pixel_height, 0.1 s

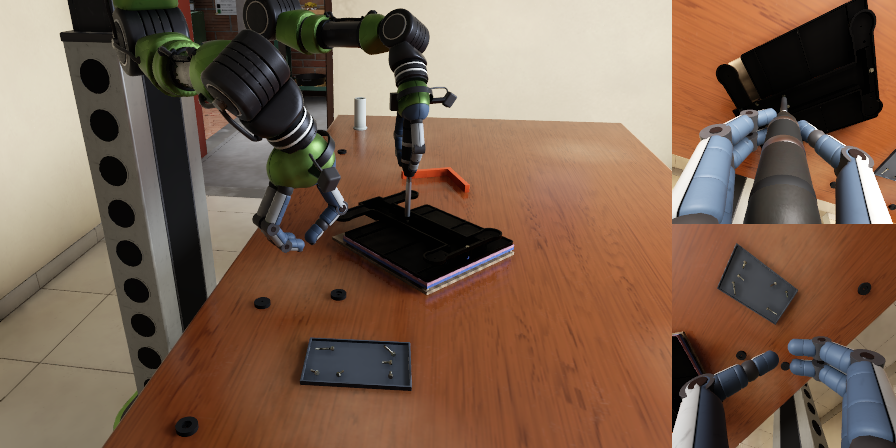R -50 339 657, -3 100 -4, -83 -5 -56, 9, tips 0 -14 130, 12 13 131, -12 13 131. L 137 349 1022, 0 100 1, 16 1 -99, 20, tips 0 20 145, 12 -16 146, -12 -17 146. Base. Camera 511, -1 42 91, 100 2 0

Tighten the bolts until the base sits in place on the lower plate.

R301244172500500500501t500501500i500499500m500499500 L409163156500500500485t500468483i500523490m500524488 B500500500
